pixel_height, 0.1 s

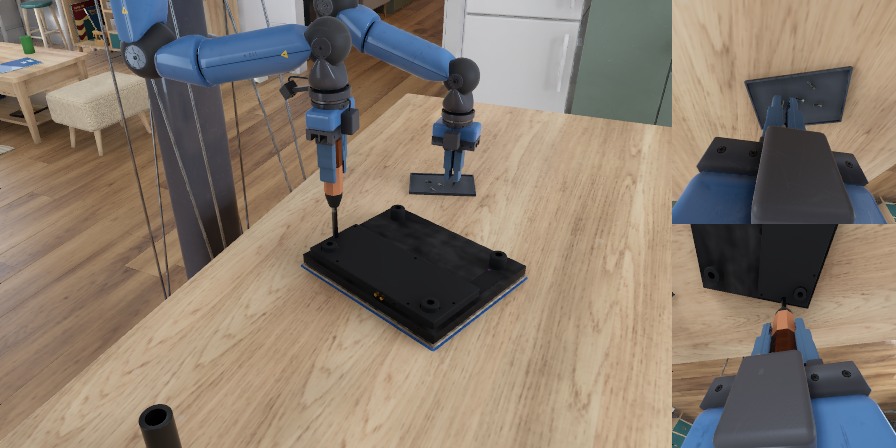R -21 456 925, 0 100 0, -42 0 -91, 31. L 242 600 1177, -1 100 -1, -90 -1 44, 9. Base. Camera 638, -2 52 85, 100 4 0

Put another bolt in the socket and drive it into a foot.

R332163193500500500469 L451177028500504500501 B500500500
